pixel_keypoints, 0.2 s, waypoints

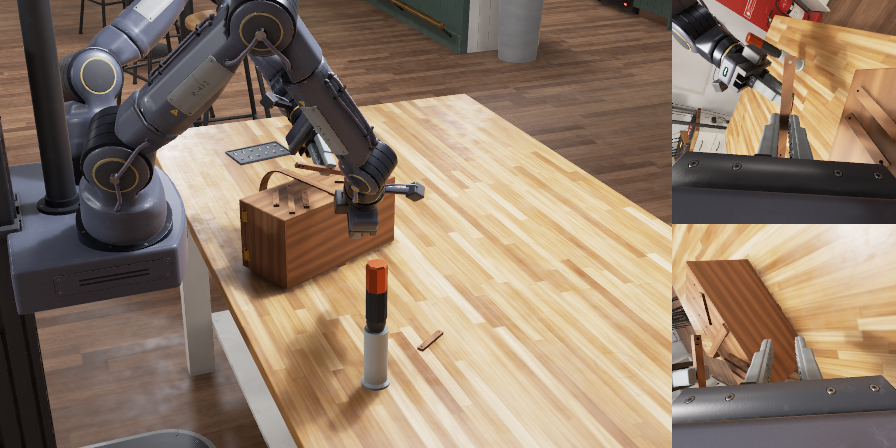R 34 1 1705, -9 41 91, 7 91 -41, 26. L -17 -109 1772, 31 77 -55, -51 63 59, 10. Base. Camera 1673, -1 -90 -44

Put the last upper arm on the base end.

R533464499536513493535543487 L475332500488413505496405510 B500500500
